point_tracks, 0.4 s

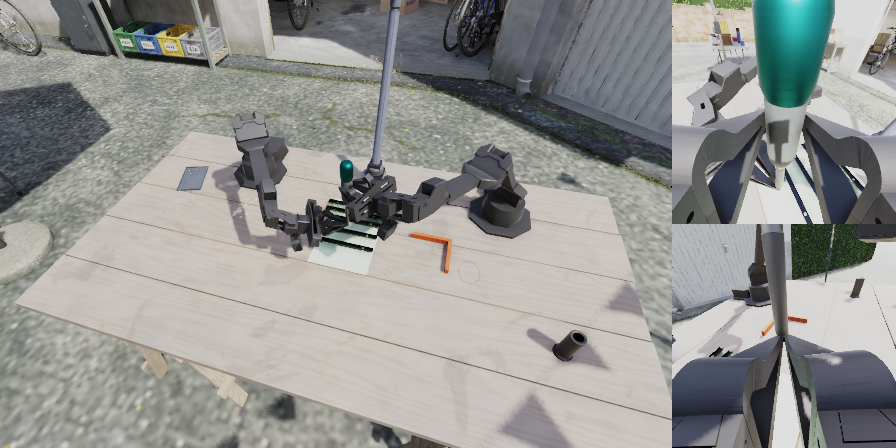R 23 1 999, 96 8 28, 13 73 -67, 2. L 26 -94 900, -68 -31 67, 70 -54 46, 29. Camera 1683, -3 -68 -73
0: (301.4, 219.9, 0.965)
1: (342.4, 220.7, 1.006)
2: (343.6, 226.3, 0.991)
10: (381.3, 198.8, 0.820)
11: (351.8, 181.7, 0.912)
12: (338.6, 191.1, 0.889)

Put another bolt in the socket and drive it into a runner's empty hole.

0: (301.2, 220.1, 0.966)
1: (342.0, 221.3, 1.008)
2: (343.1, 226.5, 0.994)
10: (381.0, 199.9, 0.823)
11: (350.3, 183.4, 0.911)
12: (339.8, 190.9, 0.893)
